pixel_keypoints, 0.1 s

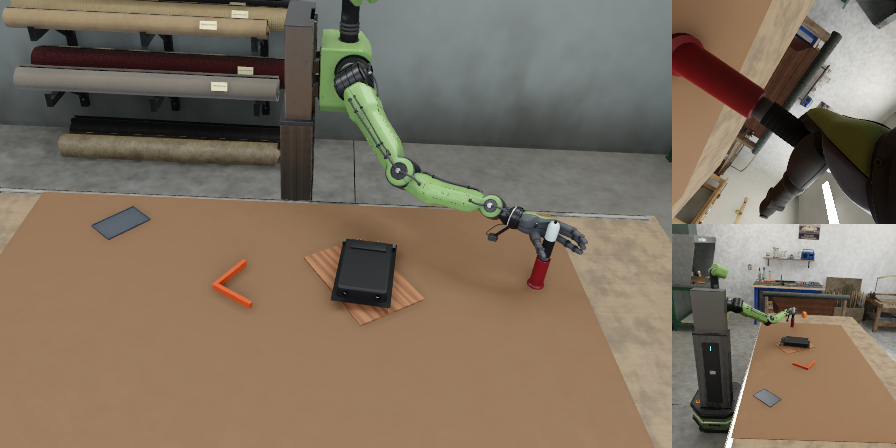R 595 74 1649, 29 63 -72, 95 -12 28, 96, tips 15 -11 123, 21 104 125, 4 106 125, -12 107 122. Base. Camera 1953, 4 -80 -60

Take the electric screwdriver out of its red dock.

R699498500718541507727539493t514550498i499436475m501443478r501453493 B500500500
